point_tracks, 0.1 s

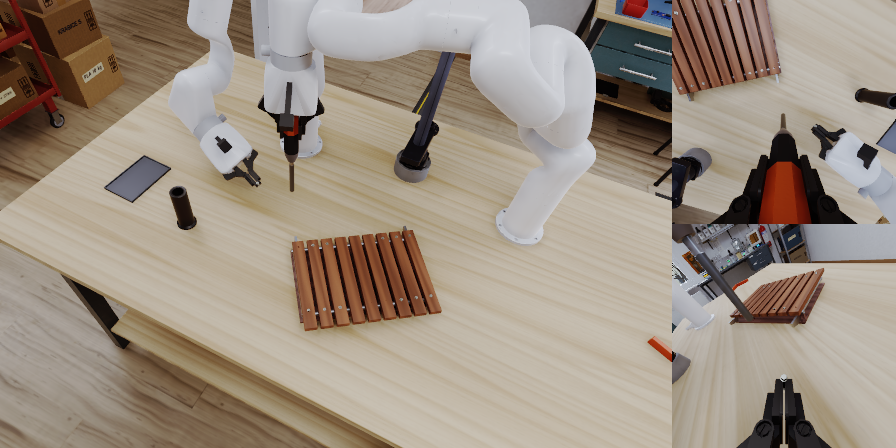R -212 -117 1111, 67 75 2, -74 67 -9, 2. L -92 -203 904, -8 62 78, -100 -7 -5, 30. Camera 887, 8 -62 -78
0: (219.7, 141.4, 1.108)
1: (254.7, 174.0, 1.112)
2: (248.1, 179.7, 1.110)
10: (290.4, 73.6, 0.811)
11: (278.1, 124.1, 0.903)
12: (302.5, 126.0, 0.905)

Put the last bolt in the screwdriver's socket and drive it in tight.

0: (235.0, 150.4, 1.110)
1: (271.1, 180.5, 1.104)
2: (265.3, 185.3, 1.096)
10: (290.5, 73.2, 0.810)
11: (285.6, 124.4, 0.903)
12: (295.3, 125.2, 0.904)
